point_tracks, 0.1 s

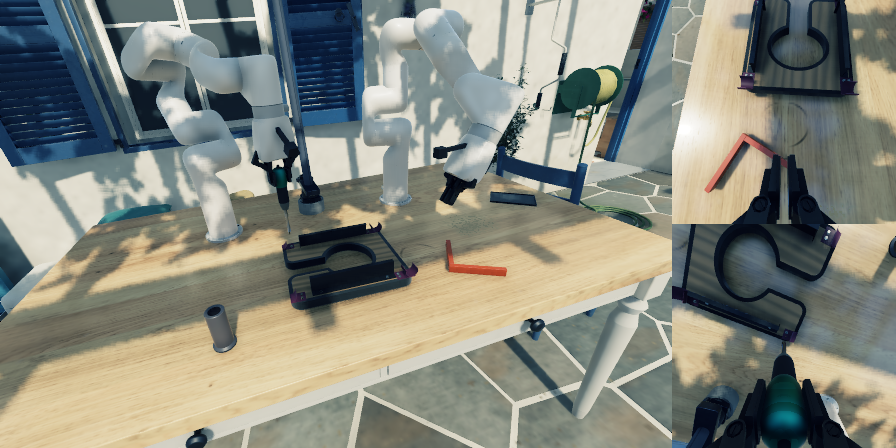R -152 -132 810, 8 89 45, -81 32 -48, 36. L 299 -77 786, -39 87 29, -29 -42 86, 7. Camera 487, -8 -89 -46
0: (270.6, 128.0, 0.755)
1: (287.9, 171.5, 0.823)
2: (269.0, 176.5, 0.796)
10: (473.7, 150.3, 0.751)
11: (446.3, 191.9, 0.797)
12: (452.6, 195.3, 0.774)

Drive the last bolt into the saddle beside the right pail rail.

0: (271.6, 136.0, 0.761)
1: (282.7, 180.1, 0.821)
2: (276.0, 182.0, 0.811)
10: (473.6, 150.3, 0.751)
11: (446.1, 191.8, 0.798)
12: (452.8, 195.4, 0.773)
